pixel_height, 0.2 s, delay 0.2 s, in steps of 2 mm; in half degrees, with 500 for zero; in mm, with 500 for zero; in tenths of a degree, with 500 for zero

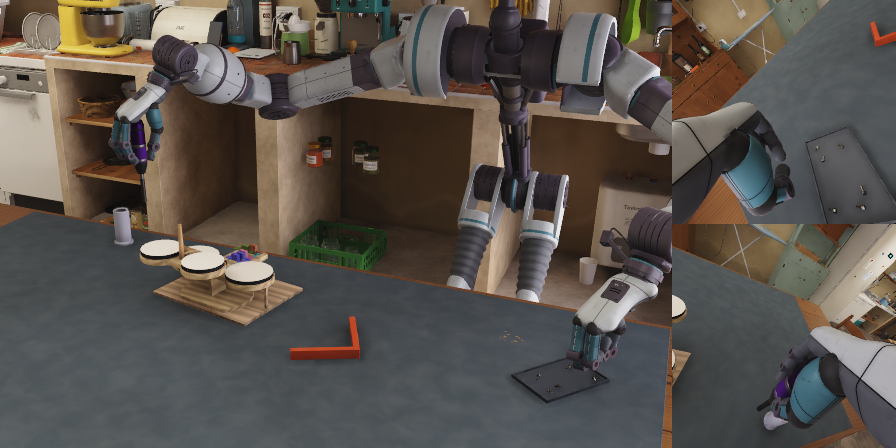R -466 538 1814, 1 100 1, -82 1 -57, 25, tips 22 37 153, 33 80 154, 9 83 153. L 443 717 1159, 0 100 0, 78 0 63, 0, tips 24 -44 134, 27 -72 136, 9 -54 93. Base. Camera 1547, 0 37 93, 100 0 0

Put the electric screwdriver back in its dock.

R118150503500526501485t500526491i499491498m499483493 L593366415t500500500i500500500m500500500 B500500500
